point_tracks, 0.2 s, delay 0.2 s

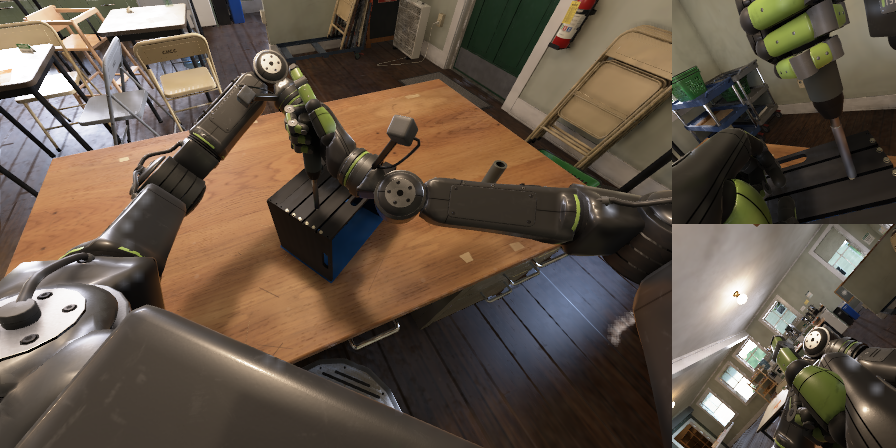R -102 -149 368, -100 -7 -7, 4 -89 45, 0, tips 64 95 80, 22 34 63, 6 32 58, -12 29 54, -28 42 70. L -20 -112 548, 13 84 53, -88 -15 45, 3, tips 18 -34 107, 18 -60 108, 7 -43 74, -10 -40 66, -21 -39 60. Base. Camera 608, 0 -59 -81
0: (346.8, 129.4, 0.376)
1: (264.5, 126.2, 0.363)
2: (266.7, 116.5, 0.372)
3: (0.064, 0.095, 0.080)
4: (0.022, 0.034, 0.063)
5: (0.006, 0.032, 0.058)
6: (-0.012, 0.029, 0.054)
7: (-0.028, 0.042, 0.070)
10: (316.6, 113.0, 0.484)
11: (321.4, 171.4, 0.553)
12: (330.4, 172.1, 0.543)
13: (0.018, -0.034, 0.107)
14: (0.018, -0.060, 0.108)
15: (0.007, -0.043, 0.074)
16: (-0.010, -0.040, 0.066)
17: (-0.021, -0.039, 0.060)
base: (0.000, 0.000, 0.000)

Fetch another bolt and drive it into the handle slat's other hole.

0: (346.9, 129.8, 0.376)
1: (264.8, 126.8, 0.364)
2: (267.0, 117.2, 0.373)
4: (0.022, 0.036, 0.062)
5: (0.005, 0.035, 0.056)
6: (-0.012, 0.032, 0.050)
7: (-0.028, 0.041, 0.068)
14: (0.019, -0.059, 0.109)
15: (0.007, -0.044, 0.074)
17: (-0.021, -0.039, 0.059)
